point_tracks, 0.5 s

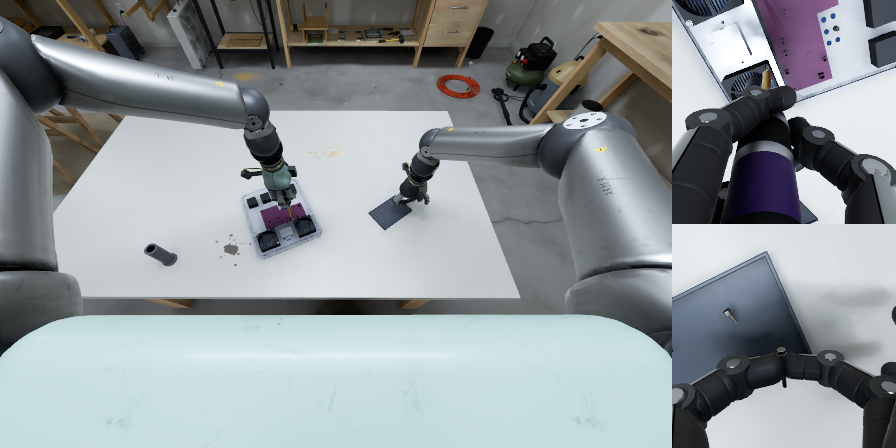R 269 -83 865, 4 41 91, 95 -29 9, 0, tips 0 -9 128, 23 78 145, 0 6 130, -23 78 145. L -157 -92 713, 4 43 90, 0 -90 43, 24, tips 0 9 144, 23 -1 147, 0 -33 146, -23 10 140. Base. Head 0 60. Camera 748, 0 -49 -87
0: (413.4, 184.0, 0.755)
1: (402.3, 202.3, 0.864)
2: (407.1, 200.8, 0.866)
3: (0.000, -0.009, 0.128)
4: (0.023, 0.078, 0.145)
5: (0.000, 0.006, 0.130)
6: (-0.023, 0.078, 0.145)
10: (275.2, 169.8, 0.605)
11: (286.5, 188.4, 0.723)
12: (285.1, 200.1, 0.703)
13: (0.000, 0.009, 0.144)
14: (0.023, -0.001, 0.147)
15: (0.000, -0.033, 0.146)
16: (-0.023, 0.010, 0.140)
base: (0.000, 0.000, 0.000)
head: (-0.002, 1.049)

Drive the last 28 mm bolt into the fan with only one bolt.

0: (414.7, 181.6, 0.743)
1: (403.1, 200.5, 0.852)
2: (408.0, 199.2, 0.854)
3: (0.000, -0.005, 0.126)
5: (0.000, -0.002, 0.125)
10: (275.1, 168.9, 0.602)
11: (286.1, 189.7, 0.717)
12: (285.2, 197.5, 0.704)
13: (0.000, -0.009, 0.135)
14: (0.023, 0.000, 0.146)
15: (0.000, -0.006, 0.138)
16: (-0.023, 0.011, 0.140)
